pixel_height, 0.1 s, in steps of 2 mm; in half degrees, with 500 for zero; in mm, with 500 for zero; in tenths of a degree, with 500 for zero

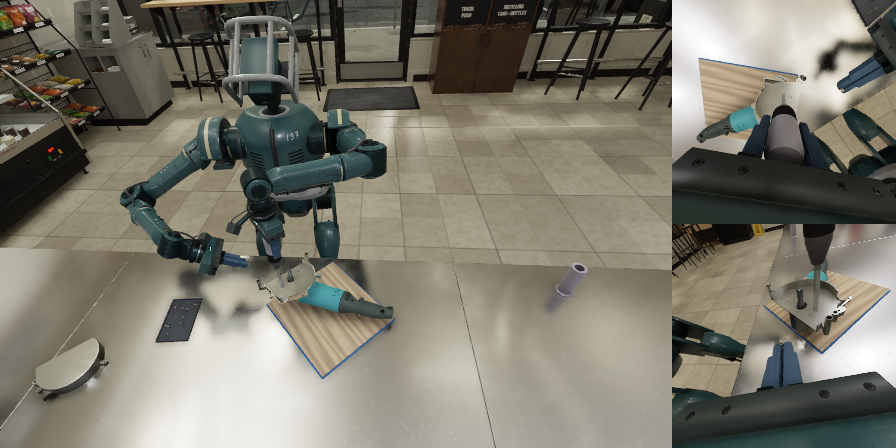R -324 730 655, 85 52 10, 12 0 -99, 2. L -204 613 596, 0 100 -1, -57 0 82, 38. Base. Camera 1618, -4 67 74, 100 6 0

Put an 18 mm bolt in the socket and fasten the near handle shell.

R243262444500500500501 L272248502501500500462 B500500500
